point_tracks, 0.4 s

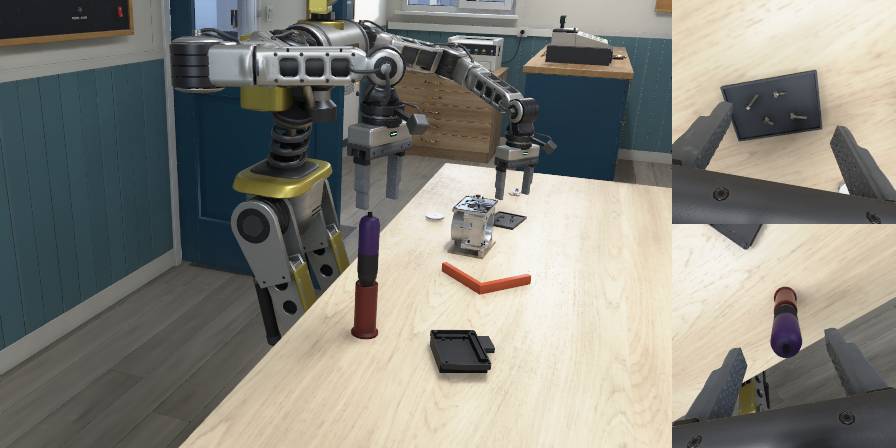R 68 -45 1131, -3 94 33, -65 23 -72, 70. L 452 -82 1782, -3 94 33, -83 16 -54, 87. Base. Camera 1338, 3 -94 -33
0: (380.5, 122.0, 1.091)
1: (393.1, 189.9, 1.163)
2: (359.6, 201.1, 1.098)
10: (517.4, 145.1, 1.742)
11: (497.2, 194.0, 1.753)
12: (525.9, 188.2, 1.811)
base: (0.000, 0.000, 0.000)

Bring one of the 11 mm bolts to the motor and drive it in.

0: (380.5, 122.0, 1.091)
1: (393.0, 189.8, 1.163)
2: (359.5, 201.1, 1.098)
10: (516.4, 149.6, 1.746)
11: (506.2, 200.1, 1.745)
12: (515.8, 191.0, 1.825)
